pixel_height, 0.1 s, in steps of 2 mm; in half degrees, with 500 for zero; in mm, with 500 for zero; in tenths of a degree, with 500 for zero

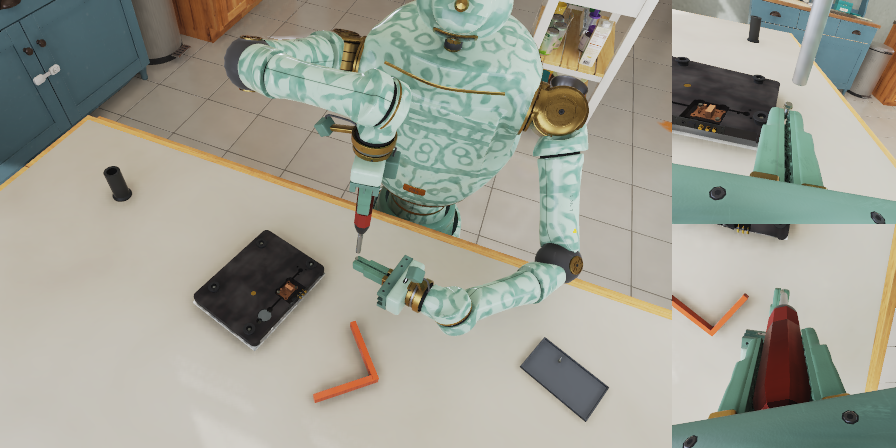R 78 606 546, 0 100 0, 22 0 98, 30. L 85 797 539, -82 11 56, 57 0 82, 2. Base. Camera 1671, 3 78 63, 100 -4 0

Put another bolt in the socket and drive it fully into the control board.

R365199533500500500490 L360263437500500500503 B500500500
